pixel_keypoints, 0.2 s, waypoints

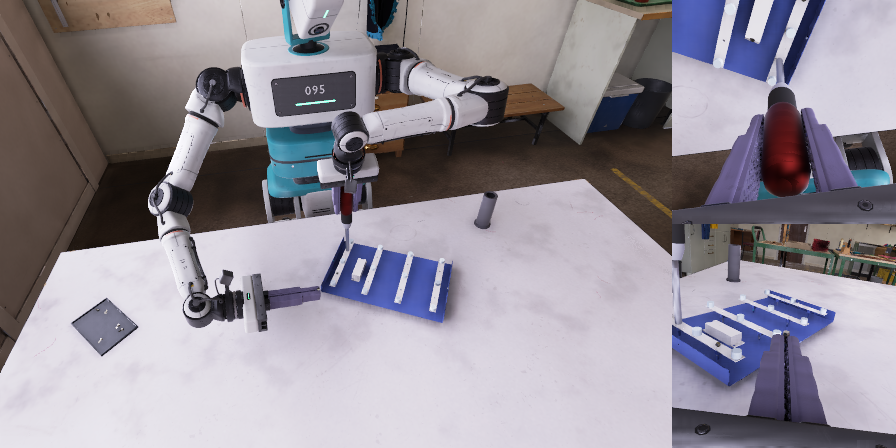R -50 164 888, 96 -10 26, 26 65 -72, 2. L 25 -43 951, -1 52 85, -98 15 -10, 35. Base. Camera 801, -4 -74 -68

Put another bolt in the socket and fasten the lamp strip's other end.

R427613500477599497479606503 L510429501500475500517472500
